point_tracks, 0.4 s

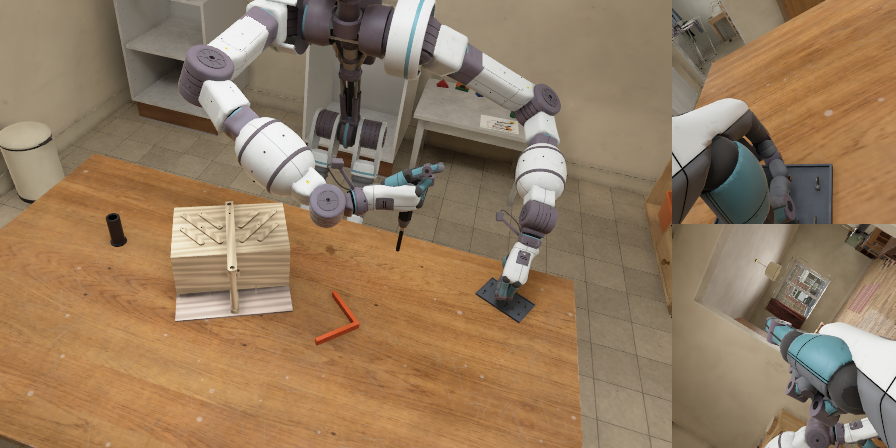R 212 -123 1225, 66 -53 53, 75 43 -50, 0, tips 86 116 98, 32 53 85, 7 45 71. L 478 206 1549, -20 74 64, 26 -59 76, 0, tips 24 -50 133, 28 -66 135, 9 -55 82. Base. Camera 1150, 8 -75 -65
0: (395.3, 196.1, 1.161)
1: (422.5, 168.5, 1.230)
2: (429.7, 171.8, 1.220)
3: (0.086, 0.116, 0.098)
4: (0.032, 0.053, 0.085)
5: (0.007, 0.045, 0.071)
10: (514.8, 265.0, 1.472)
11: (497.7, 290.8, 1.556)
12: (497.5, 295.5, 1.541)
13: (0.024, -0.050, 0.133)
14: (0.028, -0.066, 0.135)
15: (0.009, -0.055, 0.082)
base: (0.000, 0.000, 0.000)

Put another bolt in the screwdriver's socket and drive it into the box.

0: (394.3, 196.1, 1.159)
1: (421.6, 168.8, 1.229)
2: (428.8, 172.0, 1.219)
3: (0.084, 0.117, 0.099)
4: (0.032, 0.054, 0.082)
5: (0.007, 0.049, 0.068)
10: (512.6, 264.5, 1.452)
11: (488.4, 288.5, 1.534)
12: (488.4, 293.2, 1.519)
13: (0.025, -0.052, 0.132)
14: (0.028, -0.064, 0.134)
